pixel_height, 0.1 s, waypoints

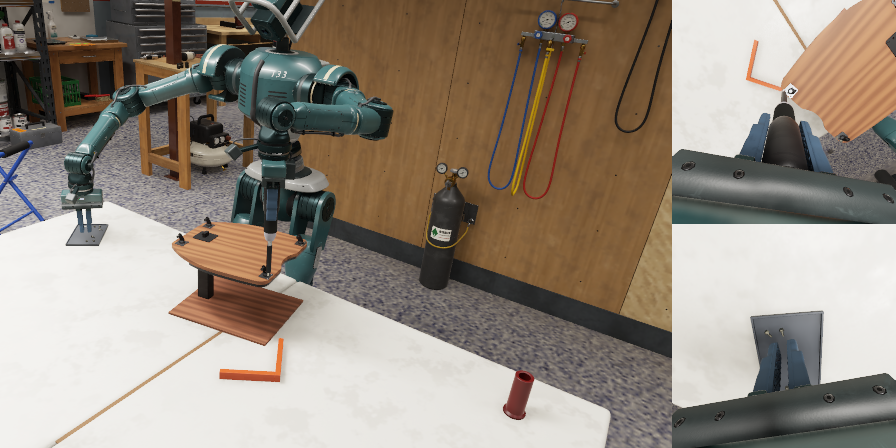R -703 762 1491, 0 100 0, -95 0 -32, 10. L -95 456 1048, 0 100 -1, -13 1 99, 35. Base. Camera 808, 4 41 91, 100 -10 0

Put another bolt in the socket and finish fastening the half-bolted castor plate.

R085227046500500500501 L270212345500500500486 B500500500
